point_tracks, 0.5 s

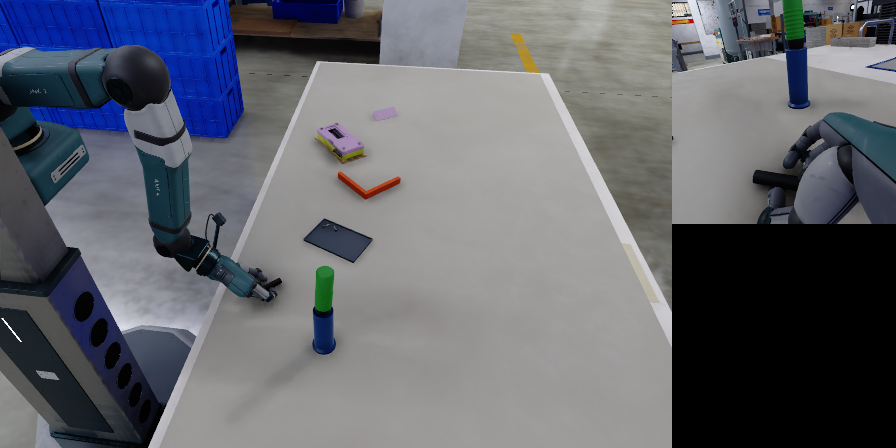R -148 141 1030, 62 27 74, 52 56 -64, 14, tips 17 26 106, 18 67 108, 7 43 67. Base. Camera 1551, 0 -75 -66
0: (227.9, 275.4, 0.941)
1: (266.4, 280.4, 1.041)
2: (272.9, 290.3, 1.019)
3: (0.017, 0.026, 0.106)
4: (0.018, 0.067, 0.108)
5: (0.007, 0.043, 0.067)
base: (0.000, 0.000, 0.000)

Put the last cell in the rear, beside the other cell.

0: (228.2, 269.3, 0.931)
1: (264.9, 276.7, 1.033)
2: (271.9, 286.3, 1.011)
5: (0.006, 0.045, 0.082)
